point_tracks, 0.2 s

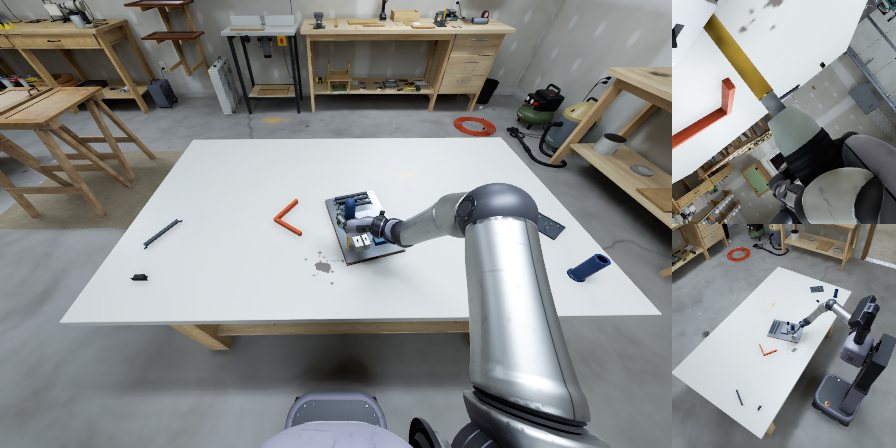R 28 -37 716, -39 -64 66, -90 42 -12, 0, tips 14 55 98, 18 60 105, 4 32 101, -10 44 100. Base. Head 0 50. Camera 1435, 0 -65 -76
0: (362.0, 237.5, 0.636)
1: (346.9, 209.7, 0.717)
2: (341.1, 212.4, 0.714)
3: (0.014, 0.055, 0.098)
4: (0.018, 0.060, 0.105)
5: (0.004, 0.032, 0.101)
6: (-0.010, 0.044, 0.100)
base: (0.000, 0.000, 0.000)
head: (-0.001, 0.866)

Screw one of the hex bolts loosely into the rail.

0: (362.8, 237.1, 0.635)
1: (347.5, 209.2, 0.715)
2: (341.7, 211.9, 0.713)
3: (0.016, 0.069, 0.089)
4: (0.017, 0.052, 0.103)
5: (0.005, 0.027, 0.099)
6: (-0.010, 0.043, 0.100)
